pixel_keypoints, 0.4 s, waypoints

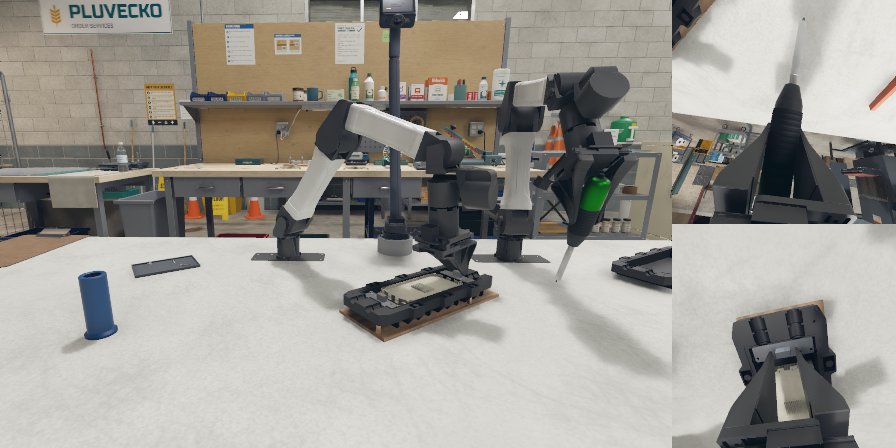R 257 92 762, 10 96 27, 56 17 -81, 29. L 431 -11 632, -6 93 -37, 99 2 -11, 35. Camera 312, 0 -98 -22

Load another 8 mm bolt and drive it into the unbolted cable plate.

R620481500610558504631570497 L733401500758490500730488501
